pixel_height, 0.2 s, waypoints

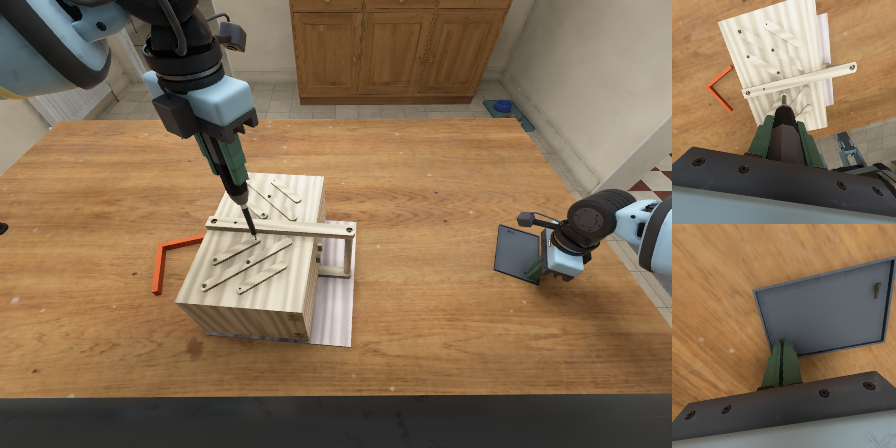R 449 569 310, 0 100 0, 40 0 92, 2. L -147 253 297, 0 100 -1, 85 -1 -52, 29. Base. Camera 584, 0 78 62, 100 0 0

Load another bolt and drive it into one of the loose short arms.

R533272016500500500498 L227168331500500500471
